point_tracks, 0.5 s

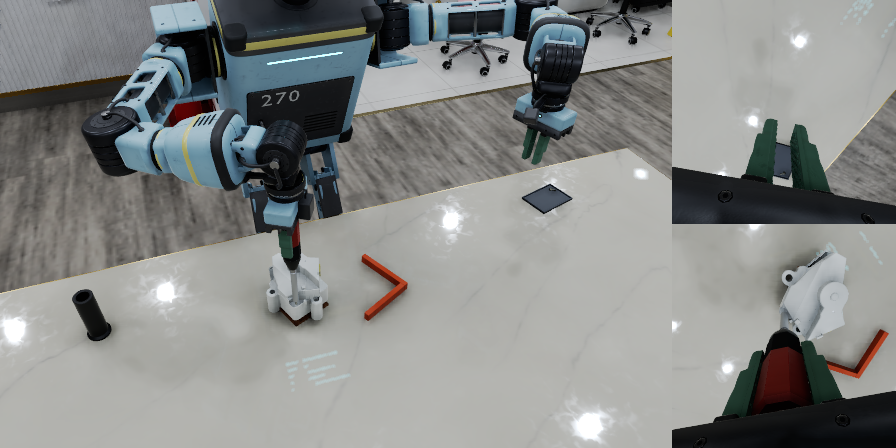R -84 36 972, 0 74 67, 20 -66 73, 33. L 421 -147 1132, -1 75 66, -61 -53 59, 15. Camera 910, 0 -75 -67
0: (284.8, 191.6, 0.891)
1: (285.3, 252.6, 0.952)
2: (292.9, 232.8, 0.991)
10: (546.2, 104.2, 1.053)
11: (524.5, 150.9, 1.143)
12: (537.9, 158.1, 1.122)

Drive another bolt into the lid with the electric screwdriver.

0: (285.7, 193.0, 0.894)
1: (287.0, 251.3, 0.959)
2: (292.6, 236.5, 0.988)
